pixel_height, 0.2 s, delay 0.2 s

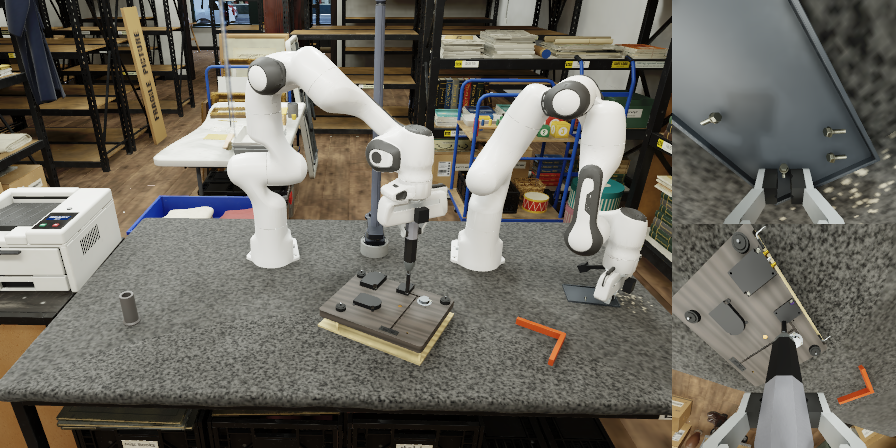R 208 611 1217, 1 100 -3, 92 0 40, 32. L 834 863 1266, 0 100 0, 74 0 68, 10. Camera 879, 0 44 90, 100 0 0

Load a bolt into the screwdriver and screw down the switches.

R411232262500500500490 L609296017500500500503
